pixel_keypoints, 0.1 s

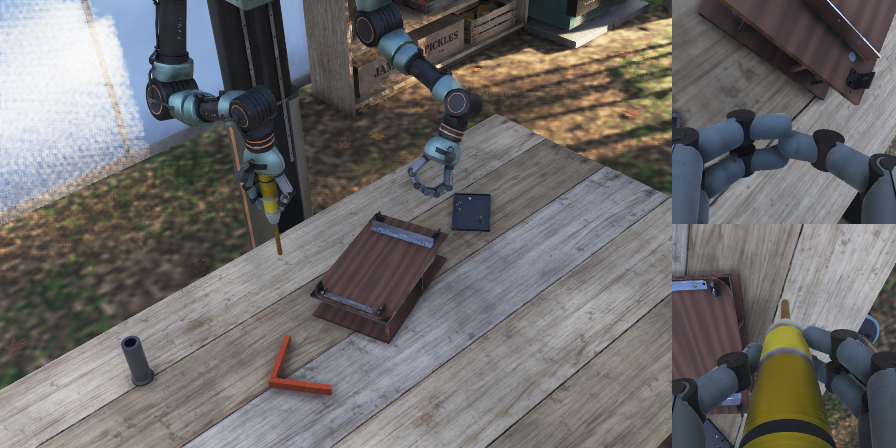R -135 -45 1638, 10 76 64, -86 -26 44, 24, tips 0 -21 145, 12 21 146, -12 19 147. L 214 -73 1880, -37 89 28, -93 -33 -17, 0, tips 0 5 128, 12 -3 130, -12 -4 130. Base. Camera 2012, -8 -77 -63

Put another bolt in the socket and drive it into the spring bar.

R428396500442468502431462498t500526488i500479492m500480491 L607387501582451500592456501t500499499i500500500m500502499 B505532500
